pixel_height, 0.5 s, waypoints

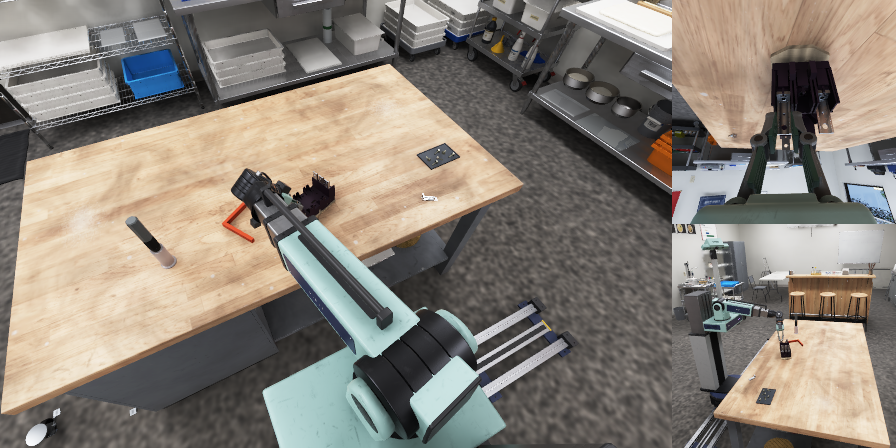R -129 782 623, 38 83 40, -73 0 69, 17. Base. Camera 899, 0 82 58, 100 0 0

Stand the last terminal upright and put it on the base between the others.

R294204118499500500515
